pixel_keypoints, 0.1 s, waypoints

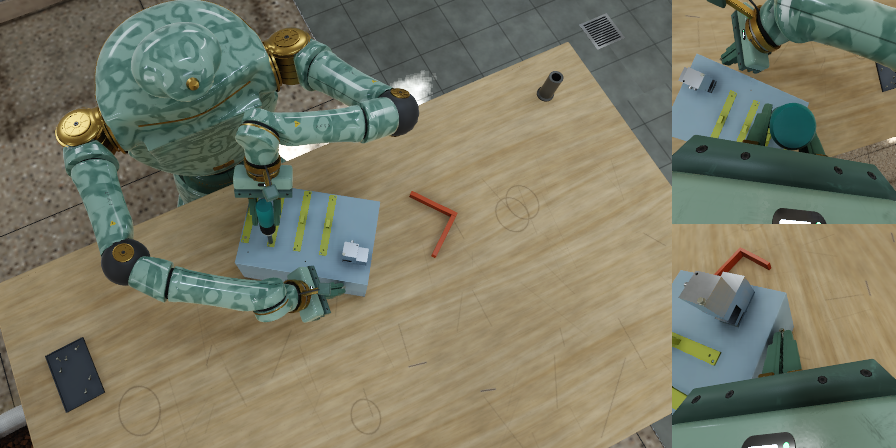R 5 149 1275, 67 -1 75, 34 89 -30, 2. L -144 -11 1150, -4 74 67, -100 0 -5, 33. Base. Camera 1384, 0 -32 -95

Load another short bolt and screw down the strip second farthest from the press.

R464604500501591499503601501 L427422506425491506435491505 B500499500
